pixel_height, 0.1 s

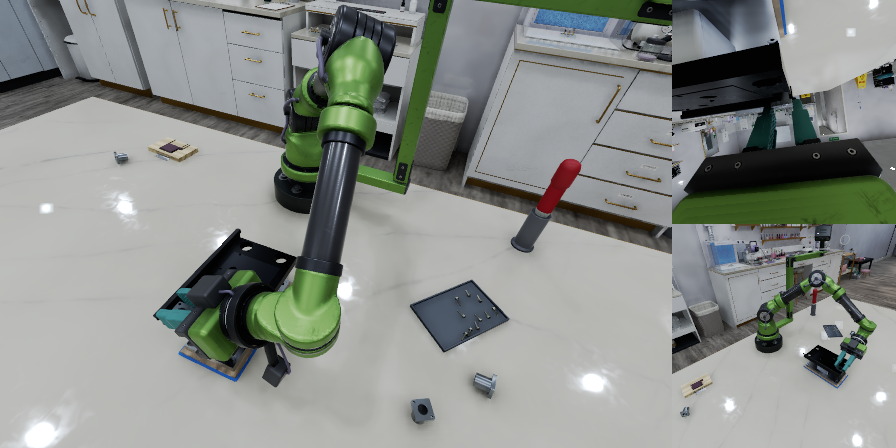R -185 387 251, -81 48 34, -39 1 -92, 26. Camera 500, 4 67 74, 100 -6 0

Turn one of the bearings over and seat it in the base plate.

R178309112500500500474
